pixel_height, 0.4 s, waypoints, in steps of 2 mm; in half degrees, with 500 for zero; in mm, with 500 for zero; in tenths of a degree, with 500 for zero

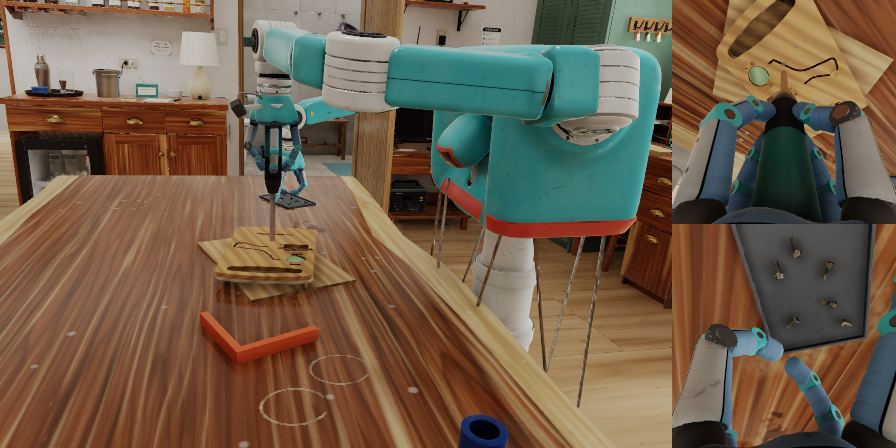R -113 370 1417, 1 100 3, 95 0 -30, 8, tips 0 -11 111, 96 0 108, 0 10 111, -93 0 111. L -106 196 964, 0 100 1, -99 0 -14, 24, tips 0 19 123, 19 0 123, 0 -19 123, -20 0 123. Base. Camera 1166, 1 30 95, 100 -5 0

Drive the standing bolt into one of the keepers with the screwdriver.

R287194398500500500499t500500500i501500500m500500500r497500497 L271167482500500501485t500472482i464496474m503540467r540496467 B500500500
